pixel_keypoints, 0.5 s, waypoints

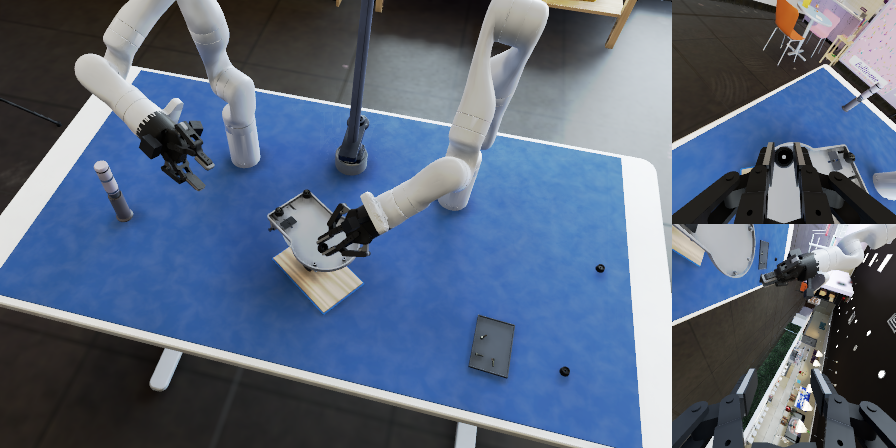R -279 -106 1135, 72 68 -13, 44 -59 -68, 58. L -14 44 1234, -79 46 40, -43 -89 17, 21. Camera 1309, 2 -59 -81

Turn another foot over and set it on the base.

R303329508340402523338380506 L531484517494525528497535526
